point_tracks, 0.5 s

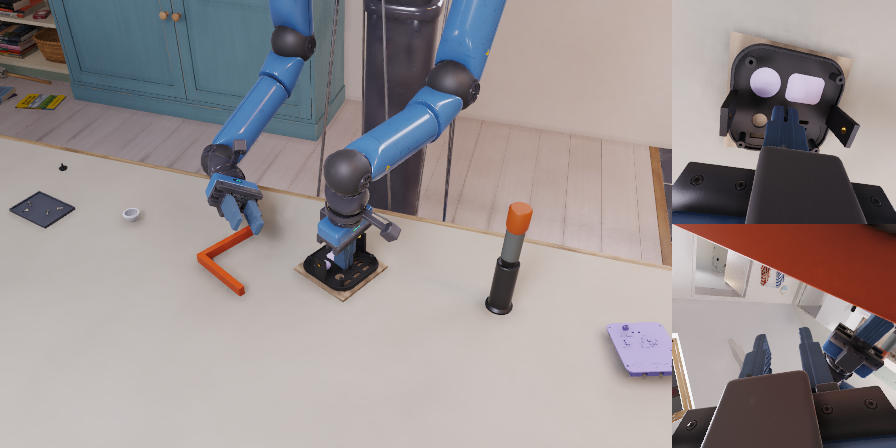R -163 -1 1147, 36 58 -73, 81 19 56, 32. L 14 64 1160, -2 66 76, 66 -56 50, 2. Base. Camera 807, 0 -78 -62
0: (229.9, 186.9, 1.234)
1: (232.9, 219.4, 1.132)
2: (258.3, 224.9, 1.161)
10: (344.5, 214.7, 1.070)
11: (346.5, 254.3, 1.166)
12: (338.6, 261.4, 1.155)
base: (0.000, 0.000, 0.000)

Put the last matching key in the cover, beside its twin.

0: (229.9, 187.0, 1.234)
1: (232.9, 219.4, 1.132)
2: (258.3, 225.0, 1.161)
10: (343.7, 210.3, 1.081)
11: (346.4, 254.9, 1.170)
12: (338.3, 261.6, 1.157)
